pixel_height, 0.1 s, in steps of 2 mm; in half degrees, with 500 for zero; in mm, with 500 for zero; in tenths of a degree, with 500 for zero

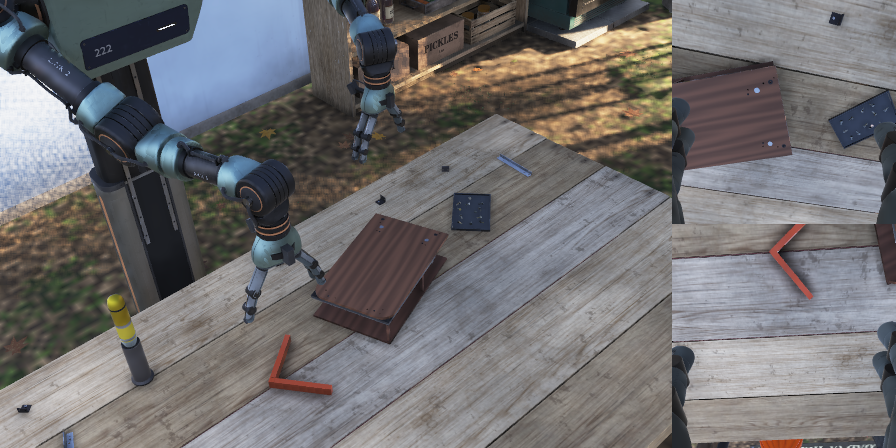R -168 944 979, 0 100 0, 78 0 62, 126, tips 0 -75 146, 12 74 147, -12 74 147. L 24 971 1492, 0 100 0, 68 0 74, 126, tips 0 75 145, 12 -74 147, -12 -74 147. Base. Camera 2012, -5 63 78, 100 8 0

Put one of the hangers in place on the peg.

R283293534500500500500 L379140520500497500495t500492500i500508500m500508500 B500500500
